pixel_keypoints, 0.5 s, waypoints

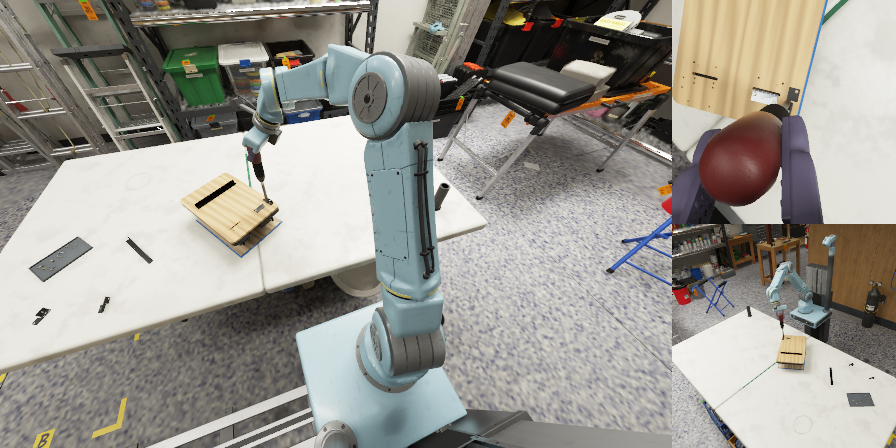R -231 -216 654, -50 48 72, 22 -73 65, 34. Base. Camera 674, 0 -62 -78

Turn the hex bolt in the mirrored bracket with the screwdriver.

R432336497417394501425381493
